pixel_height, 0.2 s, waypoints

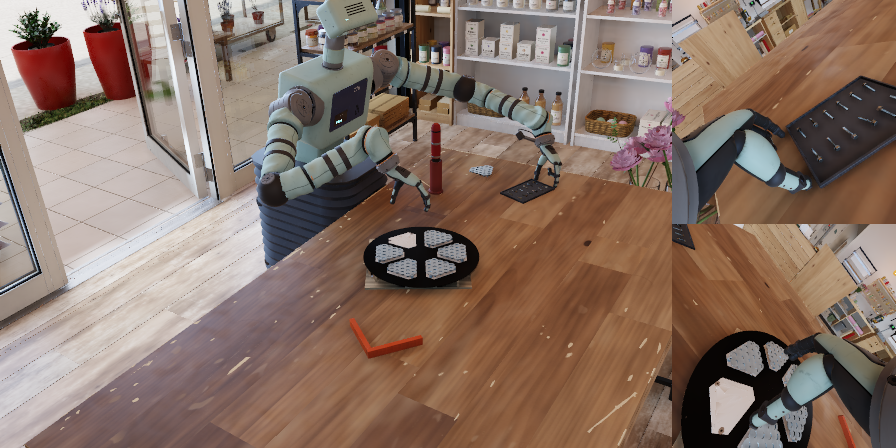R 141 859 1657, 0 100 0, 90 0 -44, 81, tips 13 -10 103, 18 89 104, 3 89 105. L 614 995 2023, -22 96 -15, -59 -1 81, 42, tips 13 -2 105, 13 -77 105, 5 -37 62. Base. Camera 1007, -3 48 88, 100 7 0

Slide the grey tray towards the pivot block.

R409203148t500499500i500500500m500500500 L544180011500500500499t500500500i500500500m500500500 B500500500
